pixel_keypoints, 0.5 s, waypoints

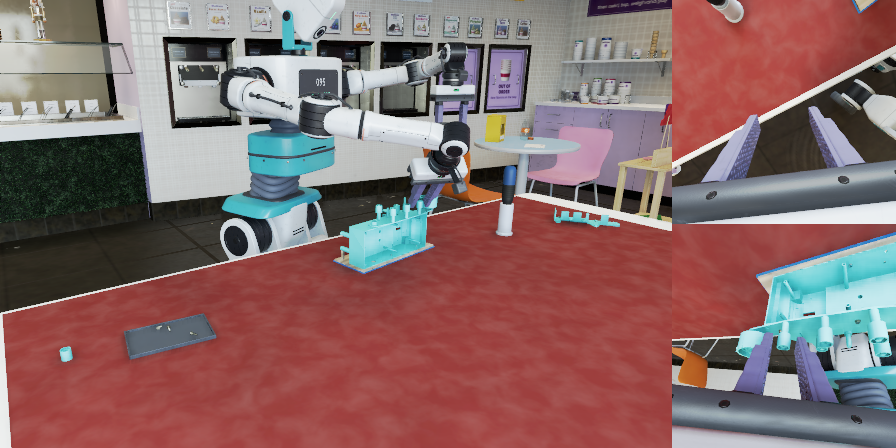R 219 -59 1264, -15 47 87, -98 7 -20, 30. L 360 -268 1534, 1 96 29, -97 8 -24, 66. Base. Camera 462, -1 -95 -30

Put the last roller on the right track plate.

R599419491591457492576459493 L614315500 B500500500
